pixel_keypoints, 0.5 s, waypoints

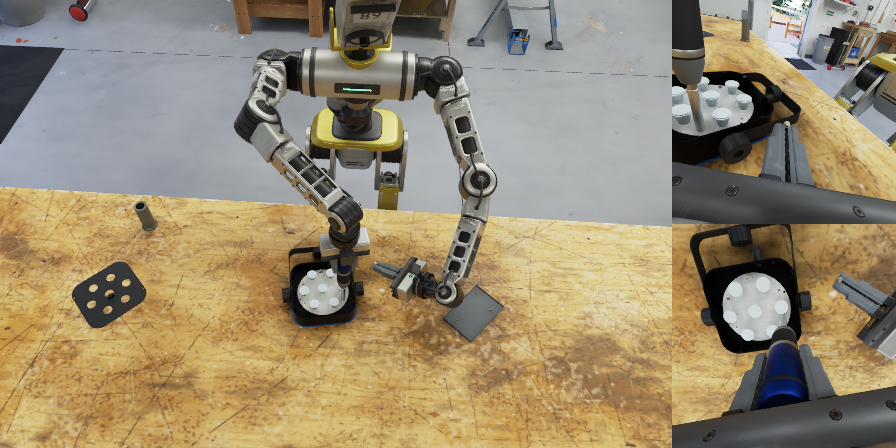R 19 103 1218, 0 59 81, 99 -14 10, 34. L 115 116 1350, -79 -28 55, 57 -66 49, 2. Base. Camera 1245, 0 -59 -81

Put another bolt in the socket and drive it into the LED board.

R507522504498565504515561503 L579586505541560500539565503 B500500500
